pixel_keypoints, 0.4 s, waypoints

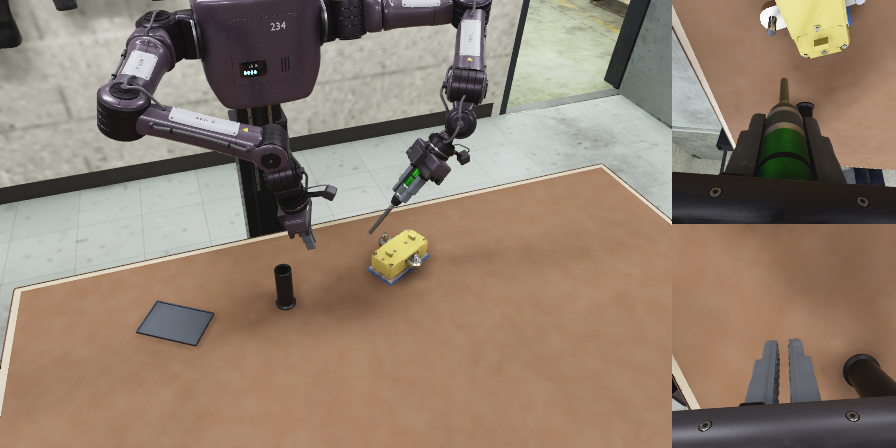R -60 42 1278, 24 70 68, 0 70 -72, 8. L 154 -73 1270, -58 72 37, 31 62 -72, 29. Base. Camera 1736, -1 -76 -65

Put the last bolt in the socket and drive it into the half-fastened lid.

R428471480448520480439535481 L593373478582443510579436494 B500500500
